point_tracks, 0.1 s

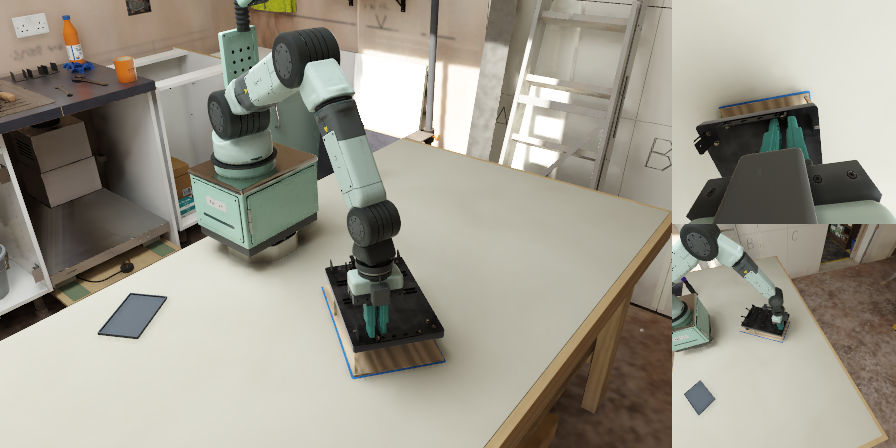R 77 199 1135, 5 90 42, -98 13 -17, 12. Camera 838, -3 -87 -50
0: (373.9, 272.4, 1.084)
1: (383.3, 325.3, 1.138)
2: (367.2, 328.0, 1.132)

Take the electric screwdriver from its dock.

0: (373.7, 266.5, 1.080)
1: (383.2, 319.8, 1.134)
2: (367.0, 322.5, 1.129)
